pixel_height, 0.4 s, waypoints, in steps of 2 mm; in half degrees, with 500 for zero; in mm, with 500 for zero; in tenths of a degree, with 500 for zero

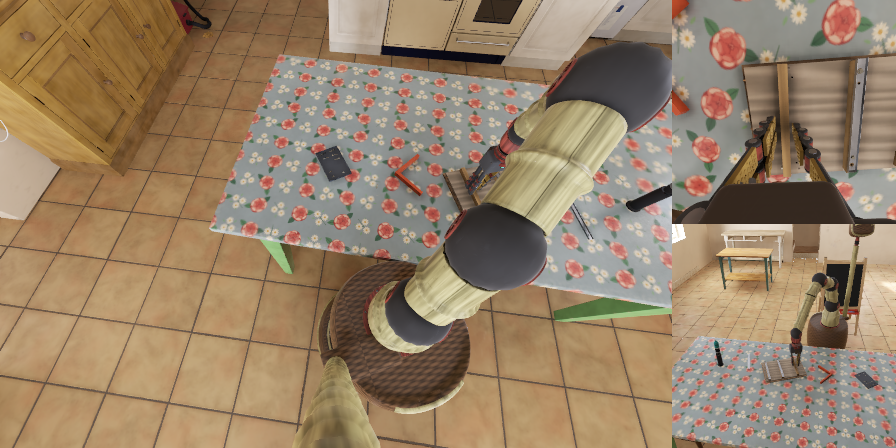R 504 808 506, 0 100 0, 98 0 19, 26. Base. Camera 1623, 0 91 40, 100 0 0

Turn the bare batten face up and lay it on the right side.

R473187401501500499501 B500501500
